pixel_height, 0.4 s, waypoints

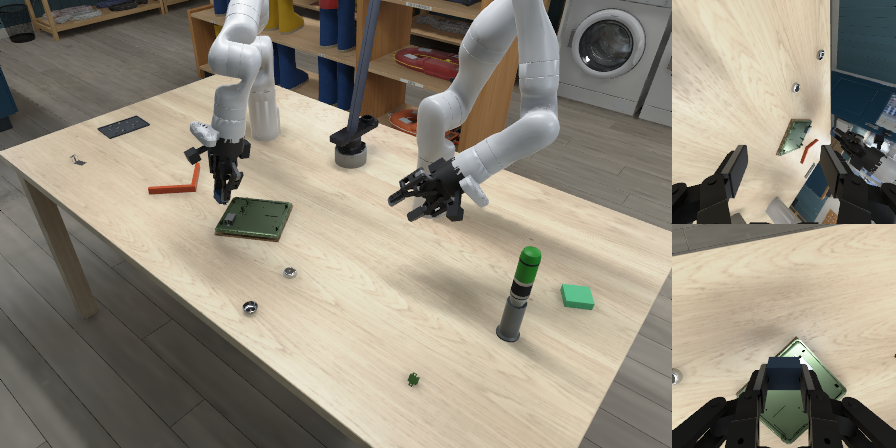R -270 678 1030, -20 98 -6, -60 -7 80, 31. L 150 648 912, -77 64 5, -63 -73 -27, 70. Camera 831, 0 61 80, 100 0 0

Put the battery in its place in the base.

R231191125499554486469 L450216165512471477500
